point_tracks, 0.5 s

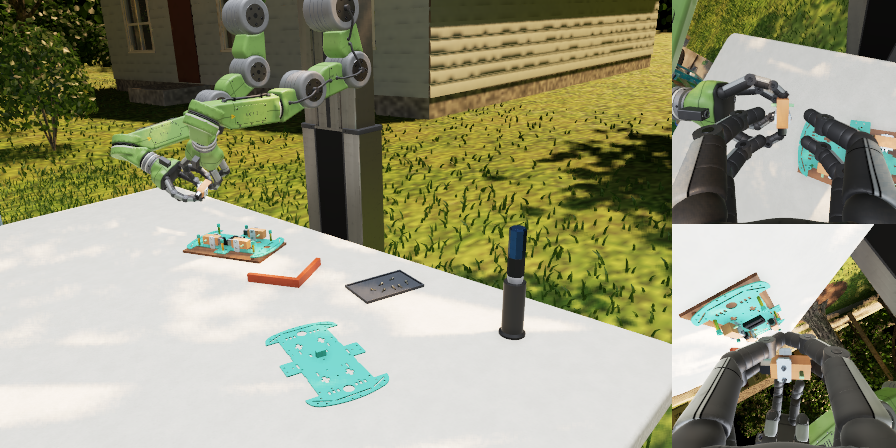R -383 -87 1573, 85 52 -8, 46 -67 58, 0, tips 18 -4 146, 18 7 146, -18 37 146, -18 -37 146. L -353 -130 1507, -19 46 87, 89 45 -4, 42, tips 18 29 146, 18 -29 147, -18 -29 147, -18 29 147. Base. Camera 550, -5 -94 -33
0: (163.6, 170.2, 1.582)
1: (196.7, 194.3, 1.567)
2: (201.0, 189.7, 1.579)
3: (0.018, -0.004, 0.146)
4: (0.018, 0.007, 0.146)
5: (-0.018, 0.037, 0.146)
6: (-0.018, -0.037, 0.146)
10: (203.4, 149.6, 1.402)
11: (214.3, 180.1, 1.505)
12: (193.9, 169.7, 1.508)
13: (0.018, 0.029, 0.146)
14: (0.018, -0.029, 0.147)
15: (-0.018, -0.029, 0.147)
16: (-0.018, 0.029, 0.147)
base: (0.000, 0.000, 0.000)

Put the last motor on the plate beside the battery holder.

0: (163.6, 170.1, 1.582)
1: (196.7, 194.2, 1.567)
2: (201.0, 189.7, 1.579)
3: (0.018, 0.011, 0.138)
4: (0.018, -0.016, 0.134)
5: (-0.018, 0.012, 0.140)
6: (-0.018, -0.013, 0.140)
10: (203.8, 158.0, 1.434)
11: (213.8, 186.9, 1.538)
12: (193.8, 176.5, 1.540)
15: (-0.018, -0.030, 0.147)
